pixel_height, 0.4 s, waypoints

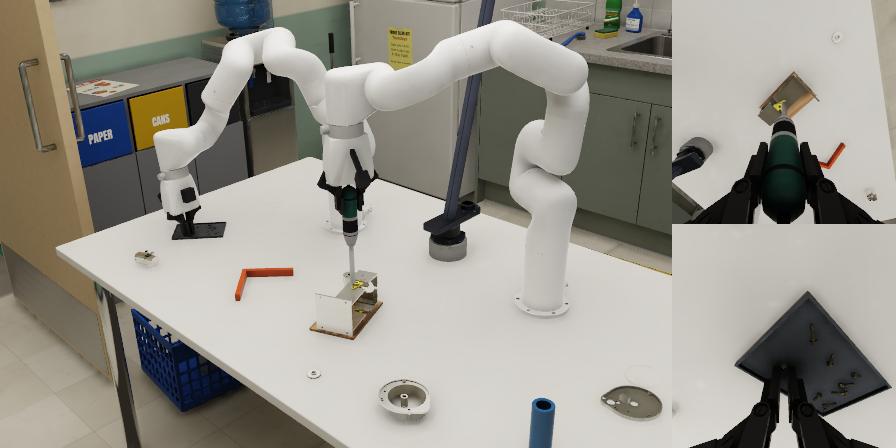R -472 923 2015, 11 99 -11, 70 0 71, 8. L -2 650 1517, 1 100 0, -95 1 -32, 33. Camera 953, -2 42 91, 100 5 0

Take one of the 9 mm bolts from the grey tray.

R186226029500500500501 L348200302500500500467
